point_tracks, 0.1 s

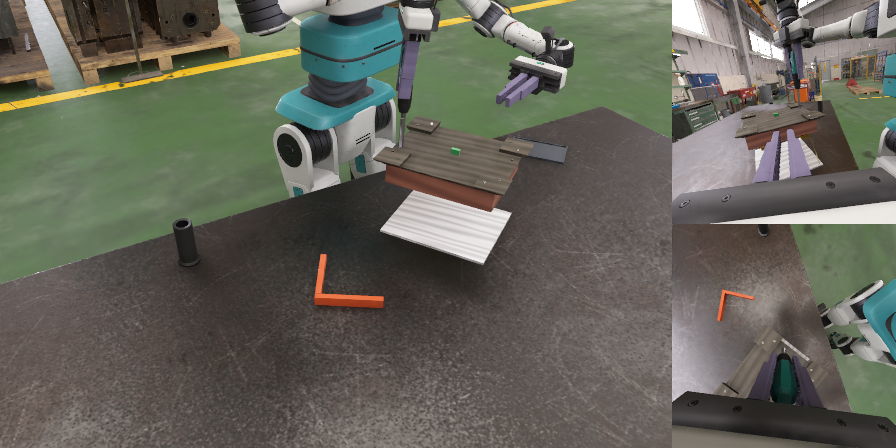R 135 -271 1182, -8 81 59, 0 -59 81, 27. L 394 -290 1371, -69 53 -49, -72 -41 56, 13. Base. Camera 802, 0 -81 -59
0: (411.8, 27.8, 1.111)
1: (403.7, 92.5, 1.163)
2: (401.5, 83.1, 1.200)
10: (531.5, 76.8, 1.430)
11: (498.3, 96.0, 1.380)
12: (510.7, 100.1, 1.362)
base: (0.000, 0.000, 0.000)

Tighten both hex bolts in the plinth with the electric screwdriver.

0: (412.3, 28.1, 1.111)
1: (403.4, 90.0, 1.174)
2: (402.7, 86.0, 1.190)
10: (531.5, 76.7, 1.430)
11: (498.3, 95.9, 1.380)
12: (510.6, 100.0, 1.361)
